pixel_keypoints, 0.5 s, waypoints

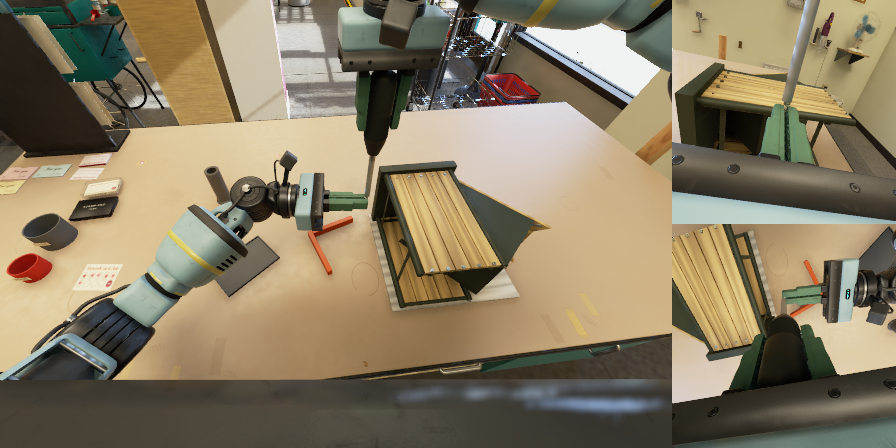R 59 -148 367, -1 61 79, -99 9 -7, 36. L 49 -43 499, 100 1 0, -1 79 -62, 2. Base. Head 0 52. Camera 576, 0 -62 -79

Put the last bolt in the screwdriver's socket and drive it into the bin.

R556185501557342500524345502 L462459489525469484524452491 B500500500
